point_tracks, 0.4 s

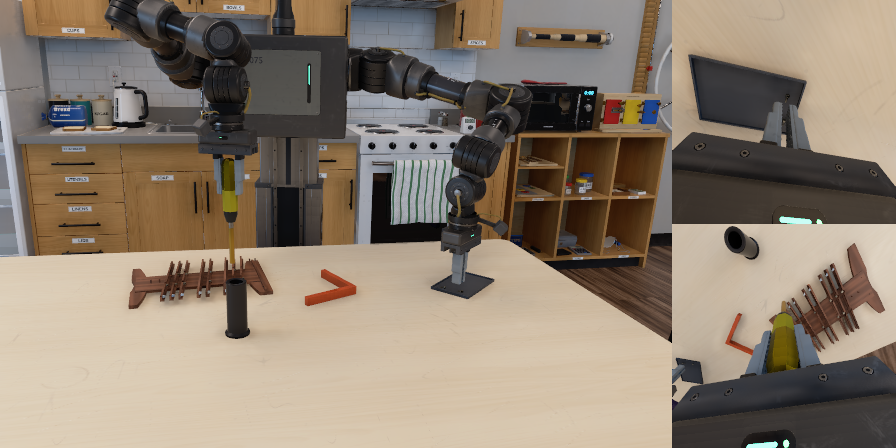R -219 -74 1167, -1 96 27, -98 -6 18, 29. L 284 124 1308, -2 96 27, -62 20 -75, 8. Base. Camera 503, 2 -96 -27
0: (226.7, 128.8, 1.135)
1: (240.2, 187.9, 1.163)
2: (217.9, 186.7, 1.172)
10: (461.7, 226.7, 1.275)
11: (454.7, 278.0, 1.297)
12: (460.3, 274.8, 1.318)
base: (0.000, 0.000, 0.000)

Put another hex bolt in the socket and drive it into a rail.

0: (226.7, 128.3, 1.135)
1: (233.6, 187.0, 1.165)
2: (224.4, 186.5, 1.169)
10: (461.7, 230.5, 1.279)
11: (454.3, 281.7, 1.300)
12: (460.5, 278.5, 1.321)
